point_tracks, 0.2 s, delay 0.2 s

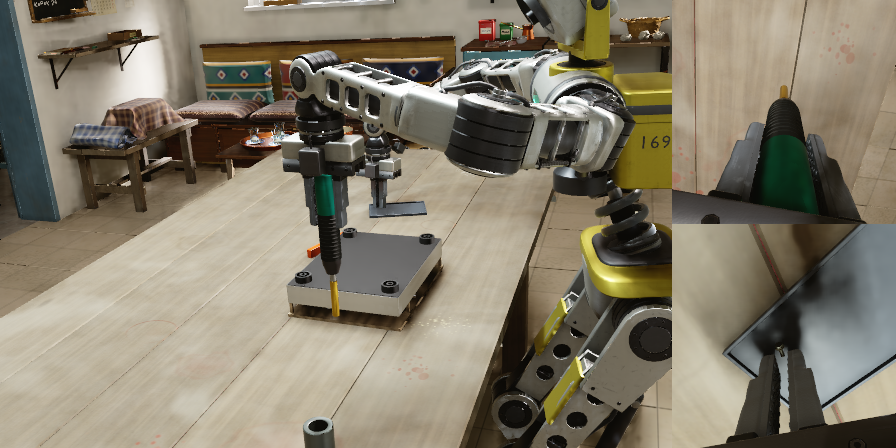R 115 -56 1944, 5 95 30, 84 12 -52, 8. L -11 -10 1088, 7 94 35, 90 9 -43, 31. Base. Camera 647, -7 -94 -34
0: (377.1, 157.3, 1.908)
1: (373.9, 201.3, 1.952)
2: (383.3, 202.4, 1.937)
10: (321.0, 137.1, 1.046)
11: (343.0, 218.0, 1.077)
12: (312.0, 215.0, 1.099)
base: (0.000, 0.000, 0.000)

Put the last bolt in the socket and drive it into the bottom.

0: (377.5, 159.3, 1.910)
1: (374.1, 203.2, 1.954)
2: (383.8, 204.4, 1.939)
10: (321.3, 136.1, 1.046)
11: (333.7, 216.2, 1.084)
12: (321.6, 215.0, 1.092)
